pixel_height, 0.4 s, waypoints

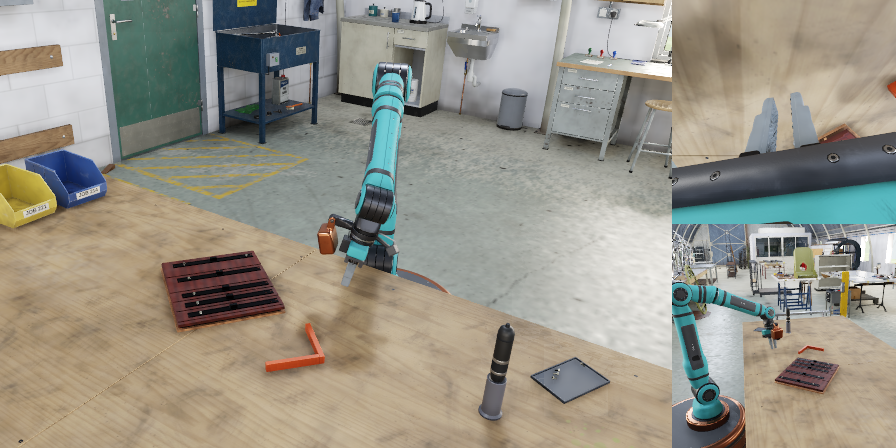R 65 792 1342, -26 97 1, -16 -3 -99, 16. Base. Camera 858, 2 43 90, 100 -5 0

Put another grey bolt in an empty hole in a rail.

R380291067500428508500
